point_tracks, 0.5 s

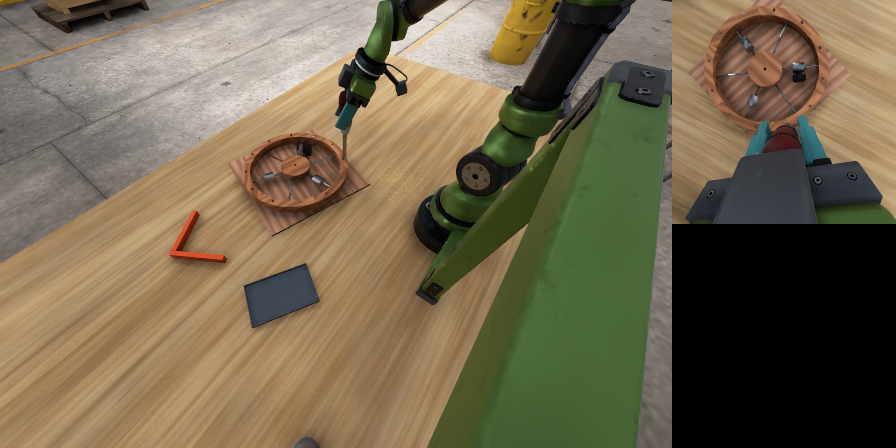R 15 -271 615, -41 48 78, 0 -85 52, 39. Camera 534, 0 -55 -83
0: (364.2, 71.7, 0.522)
1: (340.9, 124.5, 0.600)
2: (340.6, 110.1, 0.630)

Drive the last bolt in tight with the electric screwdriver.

0: (363.6, 75.9, 0.528)
1: (340.4, 126.7, 0.606)
2: (340.1, 115.0, 0.633)
